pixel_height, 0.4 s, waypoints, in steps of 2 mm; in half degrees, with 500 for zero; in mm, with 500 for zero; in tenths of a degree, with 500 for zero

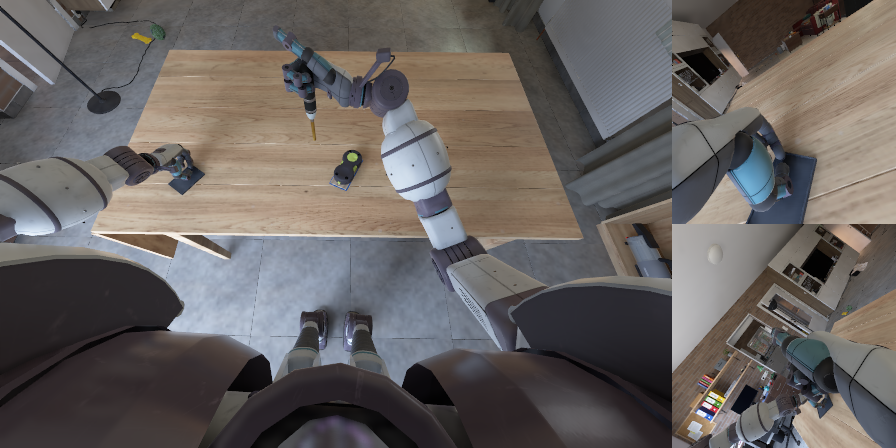R -129 347 449, -85 -3 -53, -53 -1 85, 0, tips 86 116 98, 32 46 78, 7 44 72. L -565 734 507, 1 100 7, 10 7 -99, 0, tips 24 -44 133, 27 -73 135, 9 -54 93. Base. Camera 1501, 0 93 36, 100 0 0

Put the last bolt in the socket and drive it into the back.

R276088577501500499500t498502501i500502497m500504497 L190170382500499500501t500500500i500500500m500500500
